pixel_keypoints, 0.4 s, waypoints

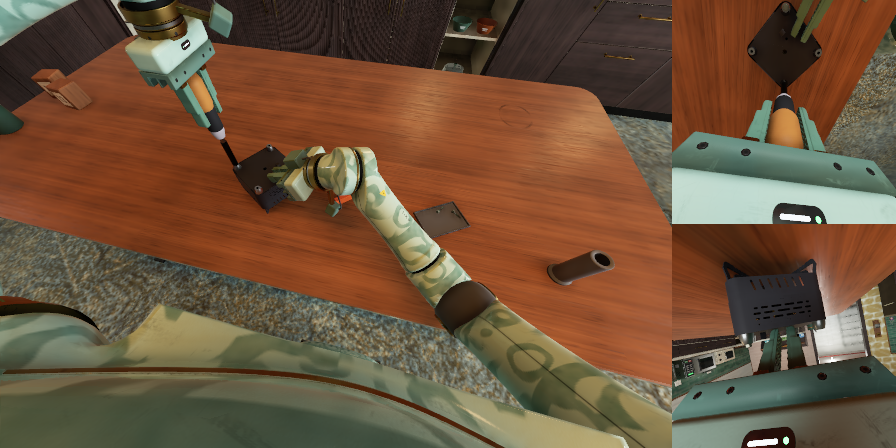R -136 -112 507, -78 -11 62, -46 78 -44, 10. L -235 -205 411, 0 49 87, -24 84 -48, 34. Base. Head 14 60. Camera 481, 0 -50 -87

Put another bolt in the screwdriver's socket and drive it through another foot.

R477423502444418507435435501 L315171423361315462367305425 B500500500
